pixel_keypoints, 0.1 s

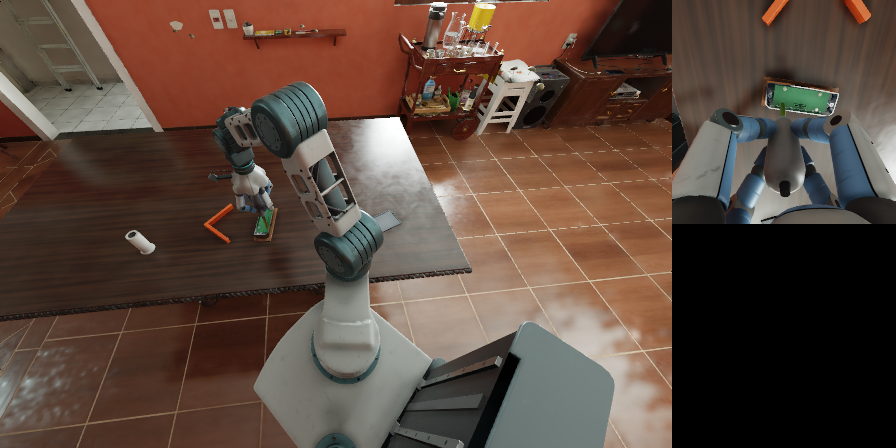R -260 -67 843, 0 58 82, 60 -65 46, 27, tips 0 -24 156, 23 0 156, 0 22 156, -23 0 156. Base. Head -48 53. Camera 796, 0 -60 -80

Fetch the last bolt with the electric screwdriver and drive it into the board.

R412429500419472504425464496t499522488i462510474m494461472r541510471 B500500500 E500500
